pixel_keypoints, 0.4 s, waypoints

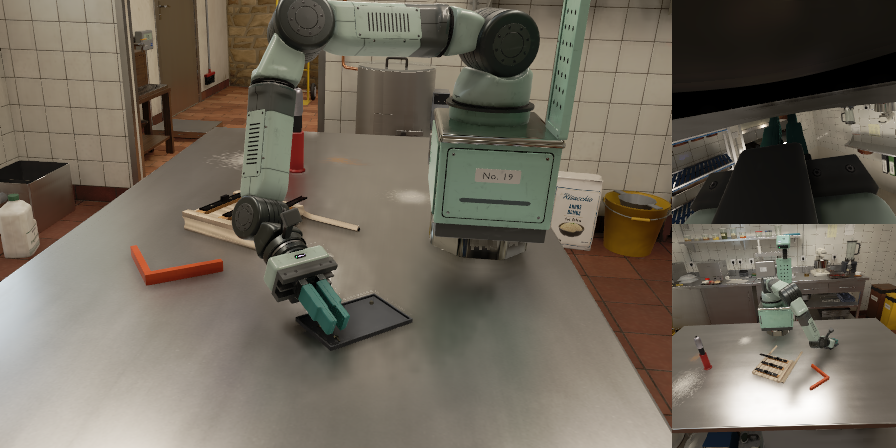R -2 135 860, 53 64 -57, 82 -19 55, 12. Camera 469, 3 -93 -36

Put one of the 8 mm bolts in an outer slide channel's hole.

R456567506
